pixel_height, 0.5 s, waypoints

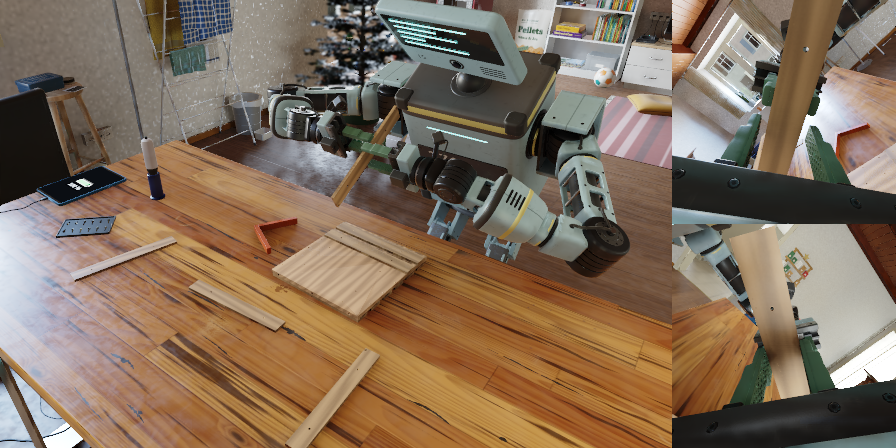R 81 462 1095, 79 -2 -61, -32 -87 -39, 35. L 82 477 1061, -79 1 61, 31 87 39, 50. Base. Camera 818, 0 53 85, 100 -1 0

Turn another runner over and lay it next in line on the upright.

R358141353502500500466 L406167340498500499500 B500500500
